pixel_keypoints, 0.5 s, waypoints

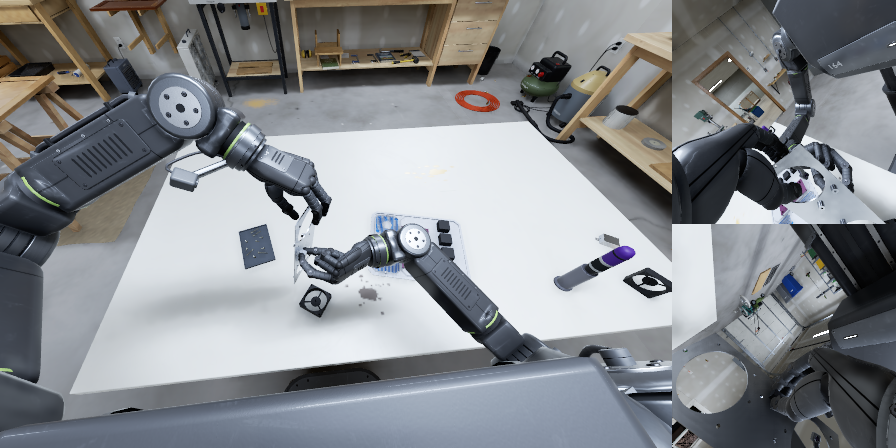R -56 58 453, -93 -34 12, -34 74 -58, 3, tips 13 32 104, 20 48 105, 6 48 105, -9 35 48, -18 34 43. L -50 -14 386, 20 62 76, -95 -7 30, 26, tips 13 -20 104, 20 -58 105, 5 -59 105, -8 -34 54, -17 -33 49. Base. Head -6 54. Camera 1449, 0 -59 -81

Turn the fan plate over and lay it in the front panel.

R529580500471539496468550503t502515494i499492497m499493497r500501499l500500500 L433373454451474468480476463t500501500i500499500m500499500r500499501l500500501 B500500500 E500500
